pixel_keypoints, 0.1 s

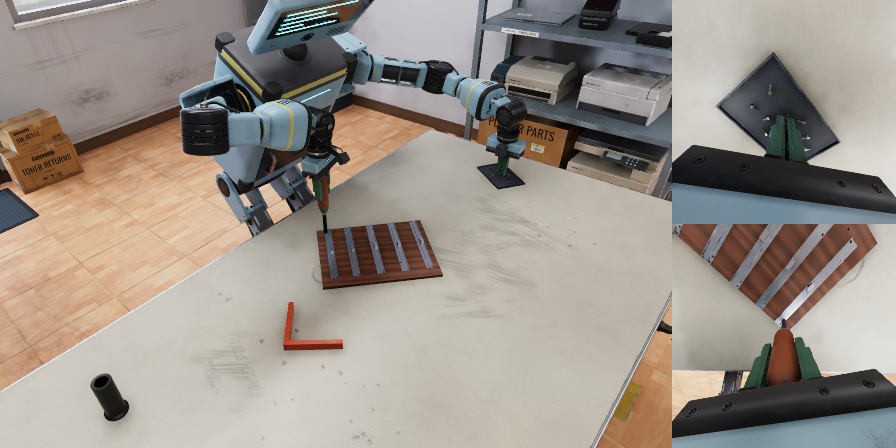R -37 -86 1324, 5 81 58, -47 54 -70, 30. L 556 -174 1616, 5 81 59, 78 33 -53, 2. Base. Camera 851, -5 -81 -59

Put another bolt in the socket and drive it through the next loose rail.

R482396502487452494484457510 L669373500665423502661421499 B500500500
